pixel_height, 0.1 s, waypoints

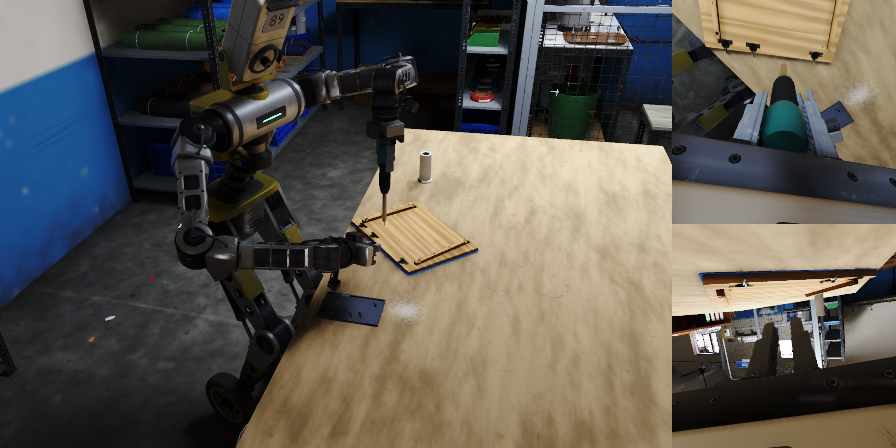R 63 810 1248, 54 38 75, -83 8 55, 16. L 101 620 1335, 0 100 -1, 36 -1 -93, 36. Base. Camera 888, -2 51 86, 100 4 0

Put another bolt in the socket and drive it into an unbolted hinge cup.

R366265078440487523506 L398151255500498500490 B500500500
